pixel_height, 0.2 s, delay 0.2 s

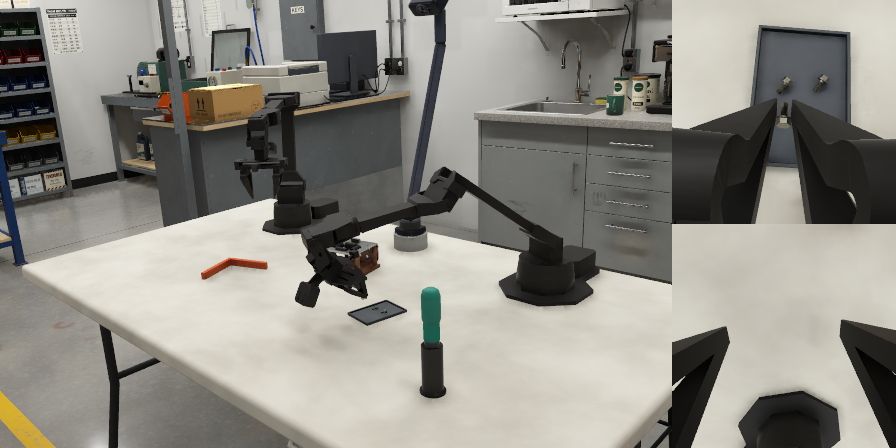R -238 443 1865, 0 100 -2, -99 0 16, 62. L 23 580 1396, 50 79 35, 56 1 -83, 8. Camera 632, -2 28 96, 100 6 0

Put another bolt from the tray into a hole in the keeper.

L351264114496511516492
